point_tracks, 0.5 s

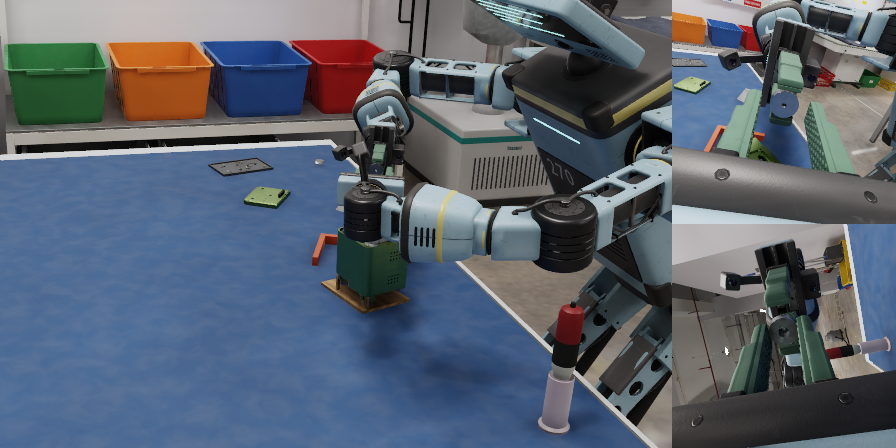R 75 -102 1708, -11 36 -93, -5 93 37, 24. L 71 -92 1684, 12 -37 92, 99 9 -9, 39. Base. Camera 807, 5 -93 -37
0: (380.5, 148.2, 1.819)
1: (377.0, 155.8, 1.700)
2: (375.3, 178.4, 1.716)
10: (368.7, 194.9, 1.573)
11: (390.6, 173.4, 1.681)
12: (358.3, 170.7, 1.687)
base: (0.000, 0.000, 0.000)

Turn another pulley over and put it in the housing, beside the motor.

0: (380.6, 148.2, 1.819)
1: (376.6, 162.0, 1.704)
2: (375.8, 172.4, 1.712)
10: (369.1, 193.8, 1.578)
11: (380.3, 171.6, 1.688)
12: (369.3, 170.7, 1.689)
